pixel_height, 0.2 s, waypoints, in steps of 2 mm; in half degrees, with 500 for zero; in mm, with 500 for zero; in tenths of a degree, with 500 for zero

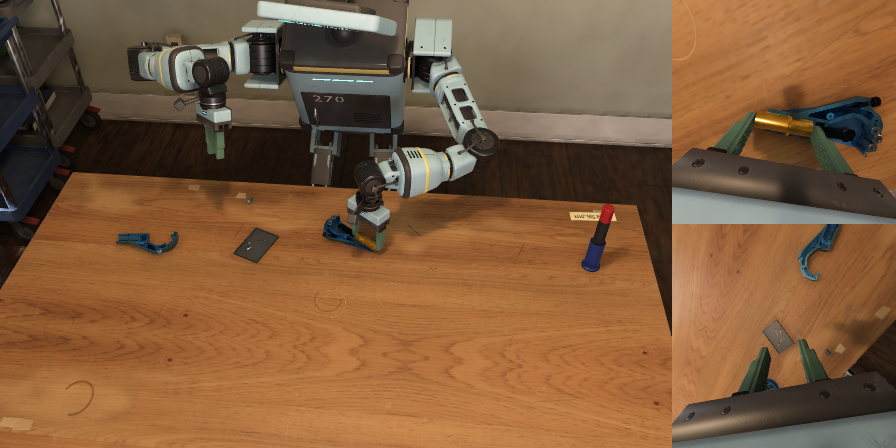R -349 1125 1463, -4 94 -33, -58 25 78, 40. L 44 1361 1369, -3 100 -2, -72 -1 69, 77. Base. Camera 2157, -2 69 72, 100 3 0

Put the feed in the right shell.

R215150516 L366237398500500500514
